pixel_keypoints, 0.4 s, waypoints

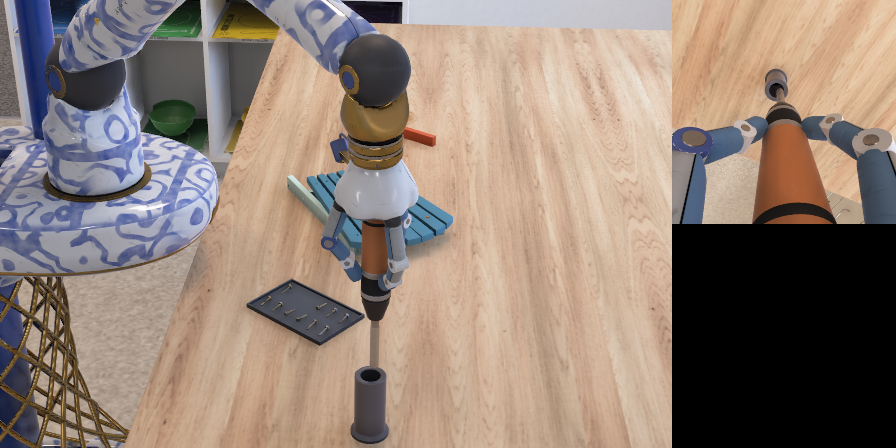R 47 53 1287, 3 84 54, 100 2 -8, 28, tips 0 -23 146, 20 12 146, -17 10 145. Base. Camera 903, 0 -88 -48

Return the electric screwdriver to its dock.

R539439492525574492555575492t500523489i473482482m525486483 B500500500
